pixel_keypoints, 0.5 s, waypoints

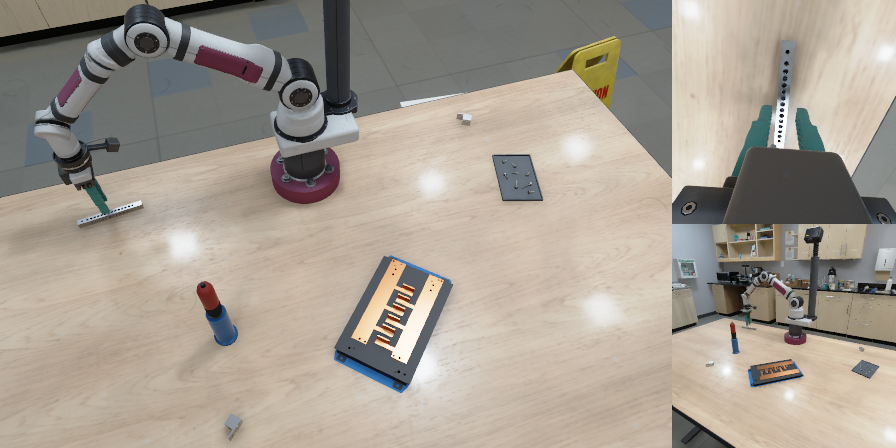R -541 -48 1187, 2 58 81, -39 -74 54, 26. Camera 972, -2 -59 -81

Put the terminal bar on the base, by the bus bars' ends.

R255432526276491525273470524
